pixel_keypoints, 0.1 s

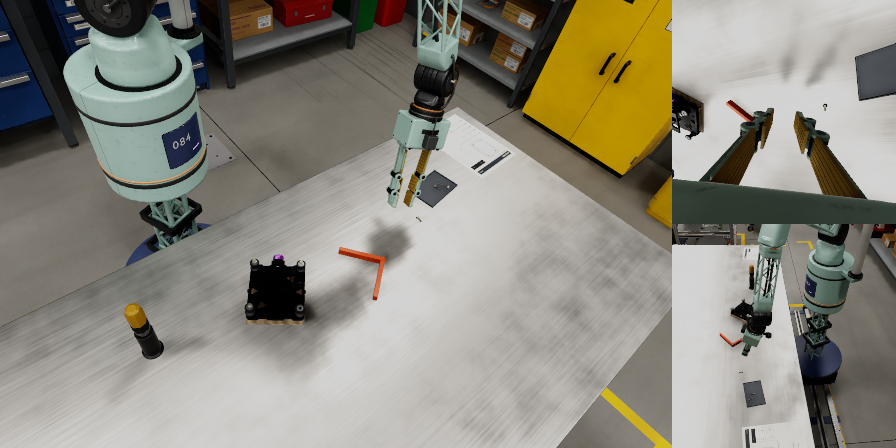R 187 -75 1262, -18 86 48, 90 -4 43, 42. Base. Camera 1011, 9 -64 -76

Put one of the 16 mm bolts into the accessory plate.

R576402499554458505577460500 B500500500
